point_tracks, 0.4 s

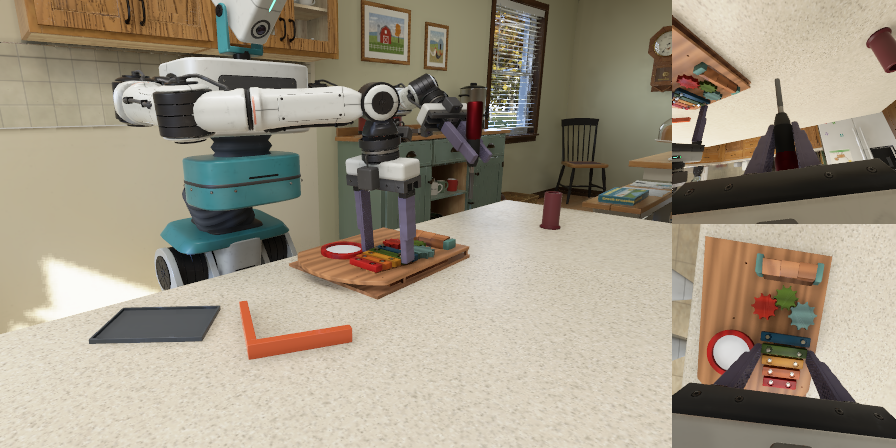R 92 46 775, 10 94 32, 69 17 -71, 82. L 311 -149 934, 35 74 -57, 91 -12 41, 29. Base. Camera 283, -2 -97 -25
0: (381.5, 184.1, 0.736)
1: (365.1, 242.8, 0.811)
2: (408.7, 254.6, 0.739)
10: (449.6, 121.5, 1.002)
11: (486.1, 154.2, 0.944)
12: (468.7, 155.4, 0.924)
base: (0.000, 0.000, 0.000)

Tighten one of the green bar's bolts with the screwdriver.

0: (381.4, 184.5, 0.737)
1: (365.9, 243.4, 0.810)
2: (407.5, 254.7, 0.741)
10: (449.5, 121.1, 1.002)
11: (480.9, 154.2, 0.938)
12: (473.8, 154.7, 0.930)
